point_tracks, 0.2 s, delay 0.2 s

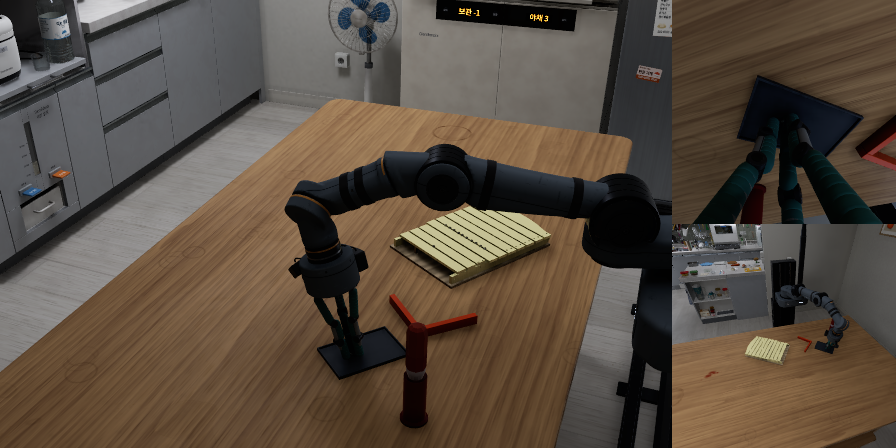R 30 234 1472, 24 90 37, -2 -38 93, 14. Base. Camera 945, -2 -87 -49
0: (335.1, 292.6, 1.427)
1: (351.1, 352.7, 1.456)
2: (350.5, 343.3, 1.487)
base: (0.000, 0.000, 0.000)

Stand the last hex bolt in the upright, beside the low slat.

0: (335.0, 293.4, 1.428)
1: (351.1, 352.7, 1.460)
2: (350.4, 344.7, 1.486)
